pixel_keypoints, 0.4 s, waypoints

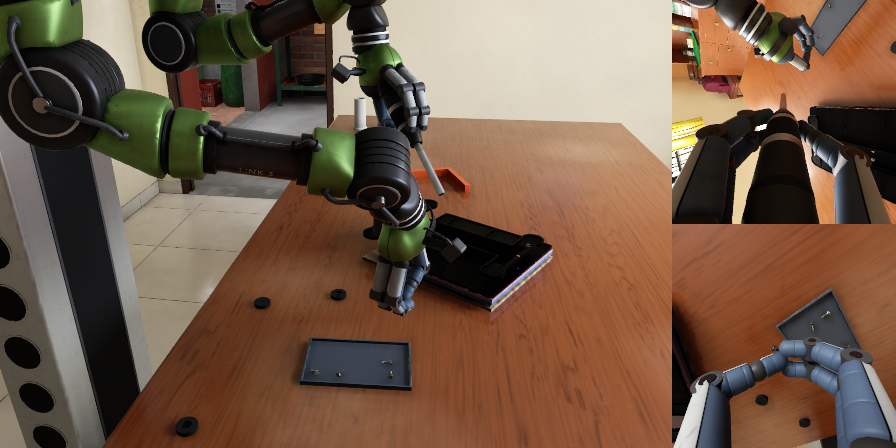R 93 116 783, 2 91 42, -58 35 -73, 0, tips 0 -5 127, 12 4 129, -12 4 129. L 112 -144 850, 40 87 -29, -31 43 85, 19, tips 0 19 145, 12 -19 145, -12 -15 145. Base. Camera 511, -2 -91 -42

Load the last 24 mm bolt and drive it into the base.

R556494490576592502577606499t500501499i500499499m500499500 L539265500569364492576350507t500468483i500527488m500521490 B500500500
